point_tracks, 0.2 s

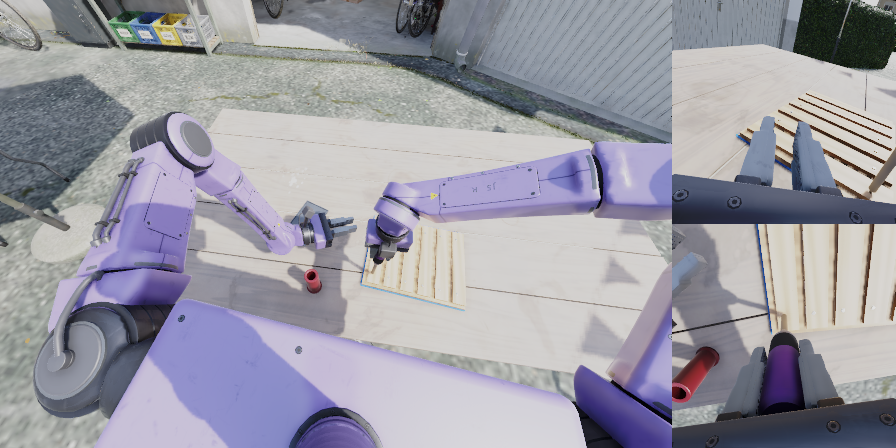R 114 75 574, 0 51 86, 99 13 -8, 30. L 46 2 690, 95 -19 24, 29 83 -49, 20. Base. Camera 1467, 0 -51 -86
0: (389.3, 229.6, 0.471)
1: (369.8, 250.8, 0.576)
2: (389.5, 253.6, 0.572)
10: (311.9, 231.4, 0.661)
11: (352.1, 229.2, 0.681)
12: (347.9, 218.4, 0.700)
base: (0.000, 0.000, 0.000)

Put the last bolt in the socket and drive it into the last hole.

0: (388.8, 231.2, 0.475)
1: (371.4, 252.1, 0.580)
2: (387.2, 254.4, 0.577)
10: (311.9, 231.4, 0.661)
11: (352.0, 229.2, 0.681)
12: (347.9, 218.4, 0.700)
